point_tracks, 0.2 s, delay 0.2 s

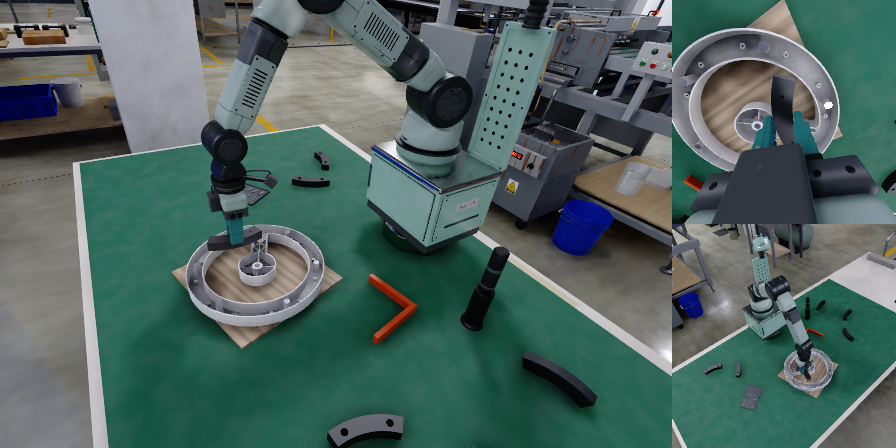R -232 22 837, -7 81 58, -44 -55 71, 28. Camera 616, 6 -81 -58
0: (228.7, 187.4, 0.767)
1: (236.6, 238.7, 0.820)
2: (231.4, 226.8, 0.854)

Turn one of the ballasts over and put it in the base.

0: (235.9, 212.0, 0.692)
1: (241.5, 262.6, 0.755)
2: (240.9, 256.3, 0.770)
